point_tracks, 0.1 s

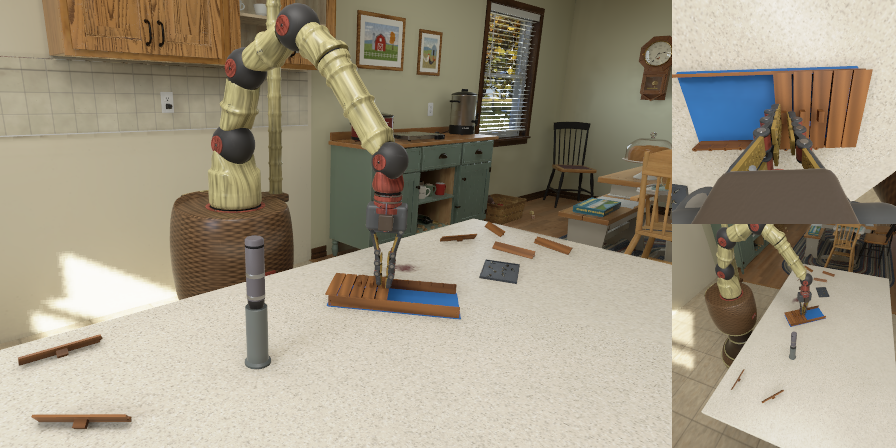R 114 127 1116, -2 96 27, -98 -6 16, 9. Base. Camera 474, 2 -96 -27
0: (385.5, 227.8, 1.083)
1: (389.3, 276.8, 1.113)
2: (376.9, 275.8, 1.118)
base: (0.000, 0.000, 0.000)

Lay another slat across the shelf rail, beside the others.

0: (385.4, 227.8, 1.083)
1: (391.9, 277.0, 1.112)
2: (374.3, 275.6, 1.119)
